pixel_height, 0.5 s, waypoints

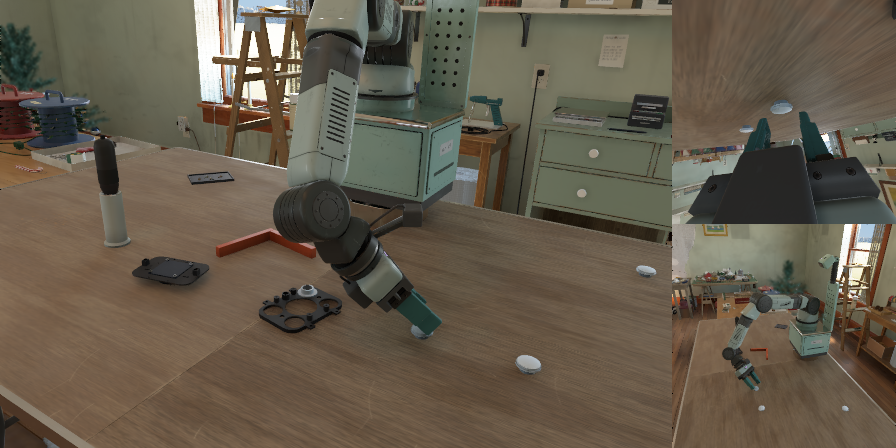R 129 376 620, 69 71 16, -24 0 97, 43. Camera 414, 1 37 93, 100 -3 0

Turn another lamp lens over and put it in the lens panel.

R420324019
